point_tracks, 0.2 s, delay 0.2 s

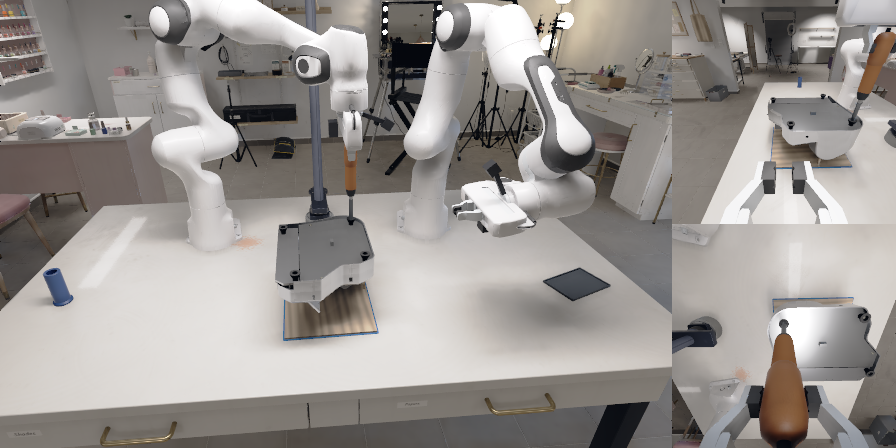R 36 -180 1030, 4 88 47, 7 47 -88, 35. L 273 -26 903, -99 15 0, -7 -46 88, 14. Camera 695, -2 -88 -47
0: (348.3, 102.4, 0.974)
1: (348.3, 147.9, 1.054)
2: (350.5, 154.7, 1.006)
10: (513.2, 203.1, 0.904)
11: (456.8, 207.9, 0.918)
12: (462.0, 214.6, 0.888)

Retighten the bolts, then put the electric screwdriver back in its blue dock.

0: (348.3, 103.9, 0.976)
1: (348.4, 149.8, 1.052)
2: (350.3, 155.4, 1.012)
10: (513.3, 203.2, 0.904)
11: (456.8, 207.9, 0.918)
12: (462.0, 214.6, 0.888)
